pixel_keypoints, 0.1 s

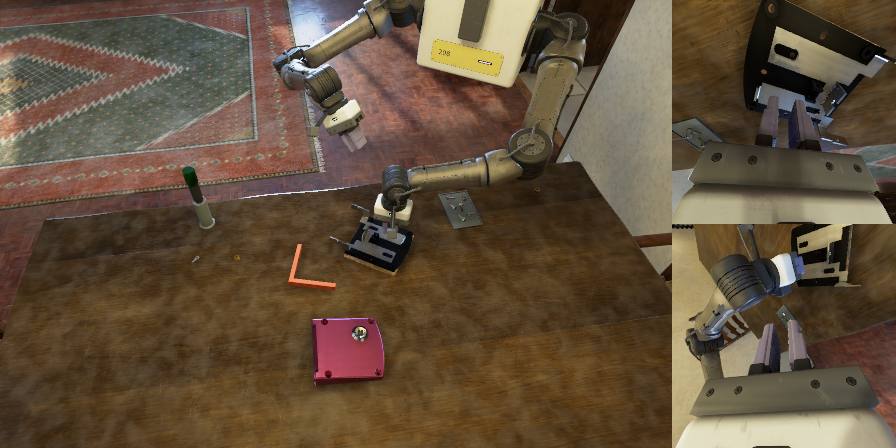R 55 -211 1186, 51 80 32, -68 14 72, 14. L 157 11 1287, 2 65 76, -95 -22 21, 16. Base. Camera 1095, -1 -63 -77

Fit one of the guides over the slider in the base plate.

R497318500524376500515381500 L557461500 B488491556
